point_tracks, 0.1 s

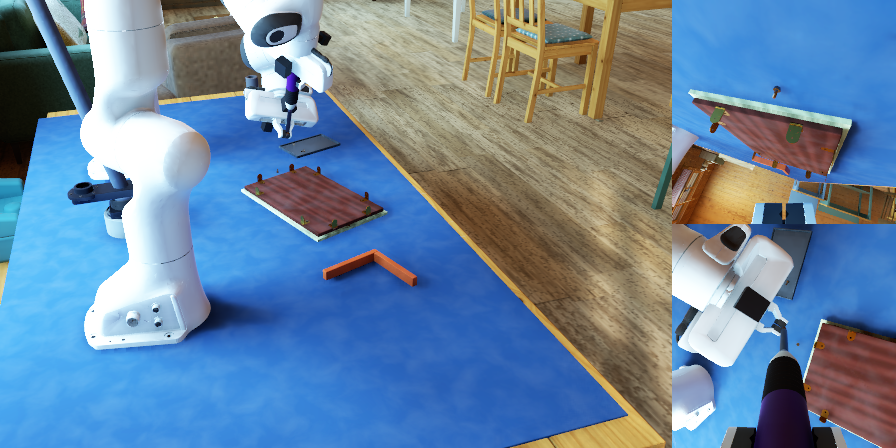R -99 -342 1605, -13 52 84, 74 61 -27, 31. L -134 -237 1793, 14 94 -30, 86 4 52, 2. Camera 758, -2 -87 -49
0: (297.0, 38.2, 1.504)
1: (284.7, 70.6, 1.612)
2: (300.7, 82.9, 1.598)
10: (278.5, 91.4, 1.829)
11: (287.5, 132.7, 1.799)
12: (280.0, 131.8, 1.787)

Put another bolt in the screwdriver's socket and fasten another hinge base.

0: (297.1, 37.9, 1.503)
1: (289.5, 73.9, 1.607)
2: (295.8, 78.8, 1.602)
10: (278.4, 91.2, 1.828)
11: (287.2, 132.4, 1.798)
12: (280.3, 131.6, 1.787)
